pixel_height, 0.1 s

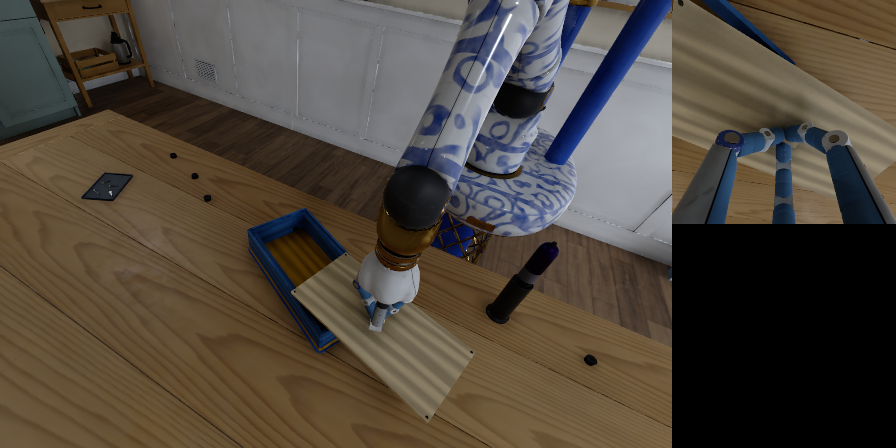R 113 469 290, 0 100 0, 70 0 -71, 2, tips 0 -8 142, 8 4 143, -9 5 143. Base. Camera 577, 6 68 73, 100 -9 0

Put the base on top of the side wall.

R353293109500504500507t500501499i476497484m524496484
